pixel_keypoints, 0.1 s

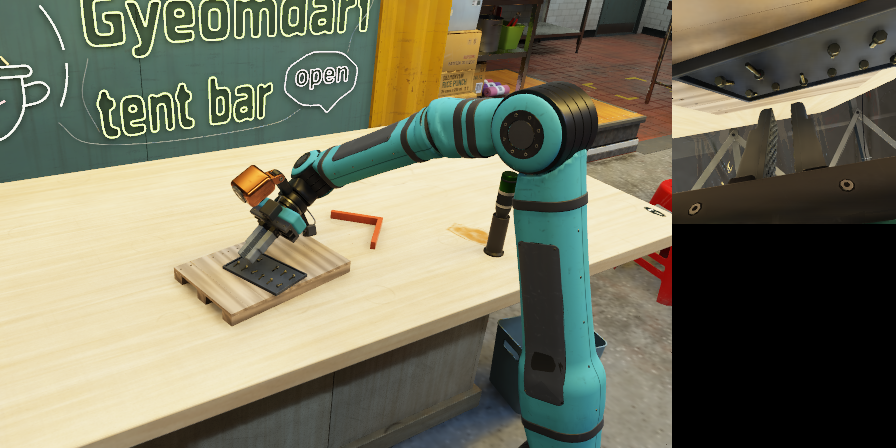R -178 61 1259, -60 75 -27, 72 37 -58, 14. Base. Camera 725, 7 -88 -47

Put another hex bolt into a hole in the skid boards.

R449486504 B500500500
